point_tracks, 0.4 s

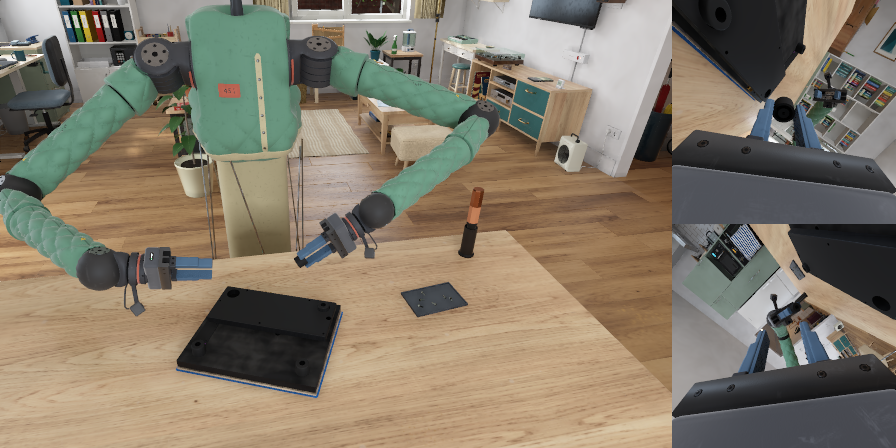R -283 99 942, 96 3 28, -25 53 81, 44. L -73 83 1044, -83 55 -7, -32 -57 -76, 28. Base. Camera 758, 1 -86 -51
0: (146.3, 268.0, 0.909)
1: (205.8, 261.4, 0.917)
2: (205.5, 274.6, 0.968)
10: (345.7, 229.6, 1.052)
11: (301.0, 251.9, 1.025)
12: (308.3, 262.1, 1.062)
base: (0.000, 0.000, 0.000)

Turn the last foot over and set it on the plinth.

0: (148.6, 267.7, 0.923)
1: (204.1, 255.7, 0.916)
2: (208.5, 267.9, 0.971)
10: (321.9, 241.2, 1.014)
11: (272.0, 254.9, 0.990)
12: (274.1, 261.0, 1.003)
